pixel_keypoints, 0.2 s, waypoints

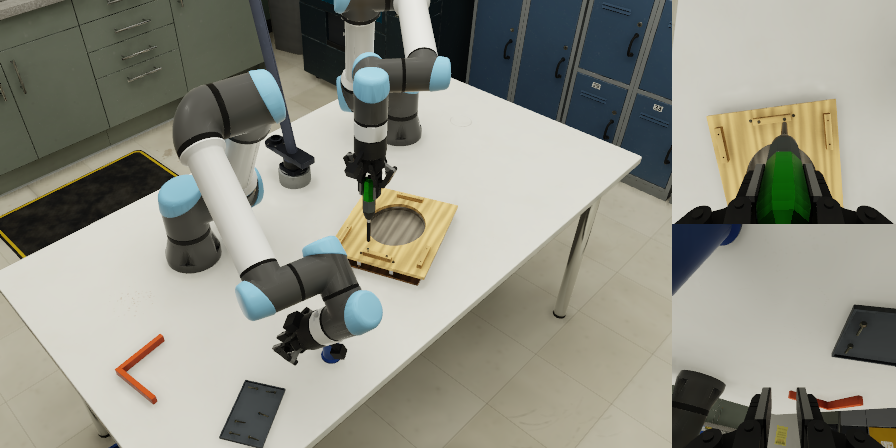R -113 256 1391, -59 34 73, -29 76 -58, 21. L 80 -88 1542, 2 77 64, -85 -32 41, 30. Camera 1202, -3 -76 -65

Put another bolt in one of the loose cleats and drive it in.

R473682486442681487434704486 L533380499525440498539447501
